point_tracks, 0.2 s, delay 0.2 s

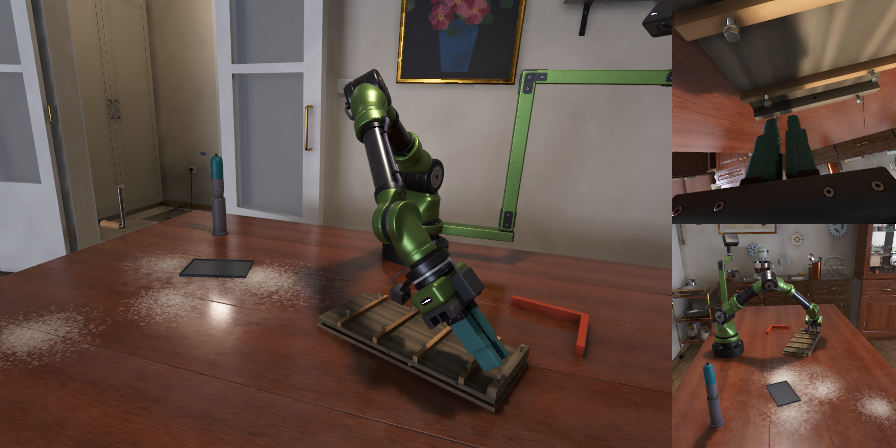R 208 176 545, 55 81 -19, 64 -26 72, 11. Camera 371, 3 -96 -27
0: (437.0, 278.9, 0.568)
1: (486.2, 360.2, 0.534)
2: (494.7, 348.8, 0.556)

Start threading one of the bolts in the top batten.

0: (488.4, 240.4, 0.558)
1: (508.7, 330.9, 0.543)
2: (514.4, 316.4, 0.584)
